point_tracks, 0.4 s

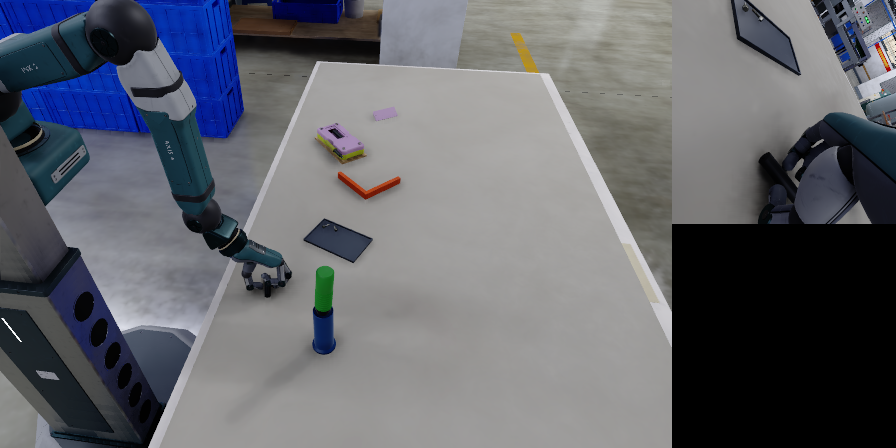R -153 150 1029, 2 89 46, 99 -7 8, 11, tips 18 28 106, 18 65 108, 6 43 74. Base. Camera 1551, 0 -75 -66
0: (262.5, 243.2, 0.974)
1: (260.8, 289.6, 1.028)
2: (274.4, 288.5, 1.031)
3: (0.018, 0.028, 0.106)
4: (0.018, 0.065, 0.108)
5: (0.006, 0.043, 0.074)
base: (0.000, 0.000, 0.000)

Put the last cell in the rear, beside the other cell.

0: (262.5, 243.1, 0.974)
1: (262.4, 289.5, 1.028)
2: (272.8, 288.6, 1.030)
3: (0.018, 0.032, 0.107)
4: (0.019, 0.056, 0.108)
5: (0.006, 0.044, 0.074)
